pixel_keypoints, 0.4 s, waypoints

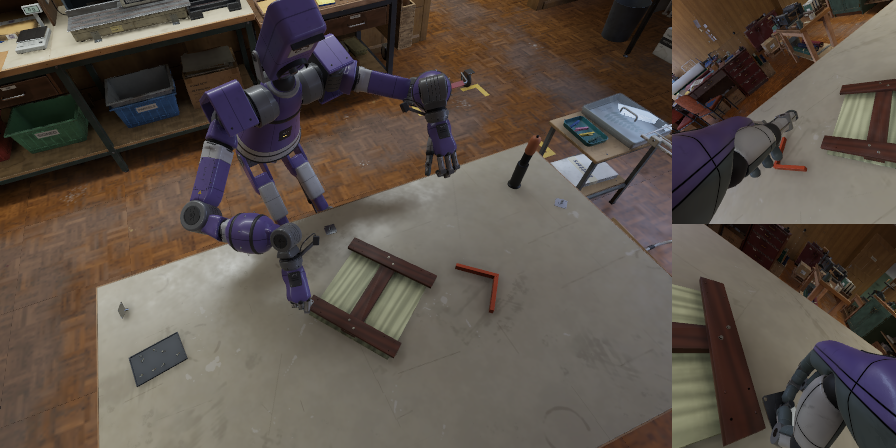R -93 235 1156, 3 63 77, 22 75 -62, 0, tips 18 37 106, 18 58 107, 7 45 63, -10 43 56. L 290 -168 1154, 5 60 79, -30 -75 59, 0, tips 65 -96 80, 23 -81 105, 5 -84 111, -13 -79 106. Base. Camera 1119, -5 -61 -79

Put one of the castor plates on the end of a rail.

R467588510470614509472623509t500504499i501497498m500500500r500500500 L603366500t500500500i500501499m500500500r499500500 B500500500
